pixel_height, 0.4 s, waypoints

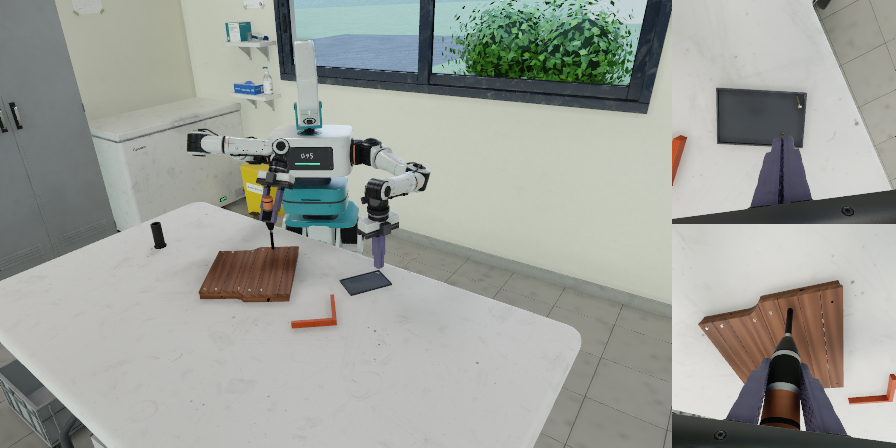R -272 713 1535, -22 84 -50, 92 0 -39, 36. L 104 798 1339, 0 100 0, 83 0 55, 2. Base. Camera 875, -2 44 90, 100 4 0

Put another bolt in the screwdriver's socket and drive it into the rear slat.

R267218158500500500464 L375262077500498503498 B500500500
